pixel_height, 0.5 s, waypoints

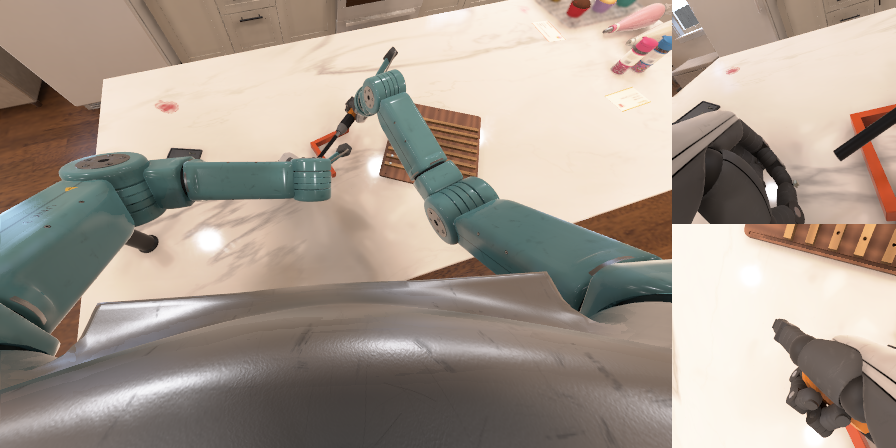R 17 461 570, -66 24 71, 38 92 3, 0, tips 66 94 79, 22 38 66, 5 34 56. L -80 497 336, 19 94 28, 81 0 -58, 0, tips 18 -39 106, 19 -51 108, 7 -45 63. Base. Head -4 68. Camera 550, 0 93 38, 100 0 0

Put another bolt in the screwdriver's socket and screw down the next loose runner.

R337113066482506478500t497502500i500503495m500505499 L304175053t500495497i501505496m500500500 B500500500
